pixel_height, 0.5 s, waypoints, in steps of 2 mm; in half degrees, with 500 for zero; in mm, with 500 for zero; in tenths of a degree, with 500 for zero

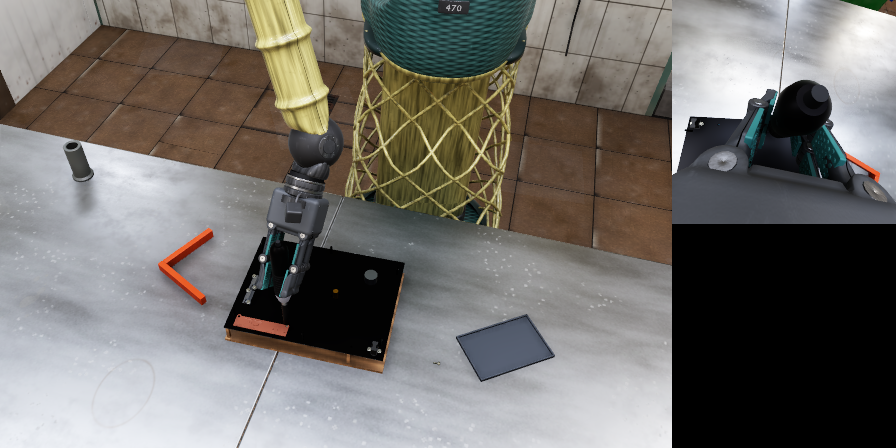R -93 821 649, -26 76 -59, -91 2 42, 29. Base. Camera 1762, 0 73 69, 100 0 0

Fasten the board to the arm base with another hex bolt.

R278281469500500500471 B500500500
